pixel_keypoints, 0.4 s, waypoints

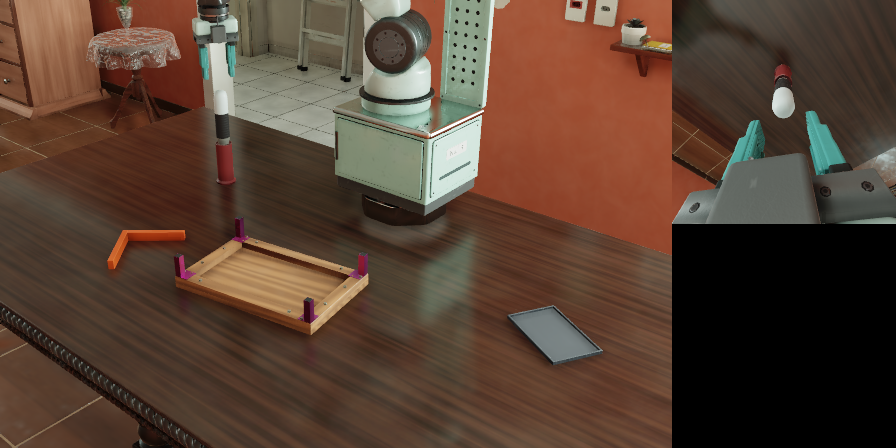R -272 -352 1874, 0 89 46, -95 15 -28, 50. Camera 815, 0 -89 -46

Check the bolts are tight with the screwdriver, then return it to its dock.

done
